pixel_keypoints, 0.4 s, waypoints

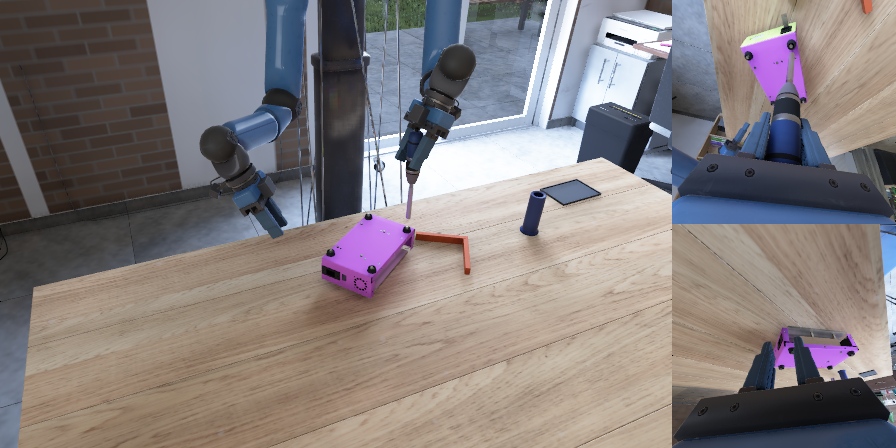R -129 7 1142, 49 76 43, 15 -56 82, 28. L 160 -141 1127, -41 87 26, 55 47 -70, 38. Base. Camera 1547, 0 -83 -56

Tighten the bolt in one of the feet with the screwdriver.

R411438500439511500444493500 L596330504578411507564399501 B500500500
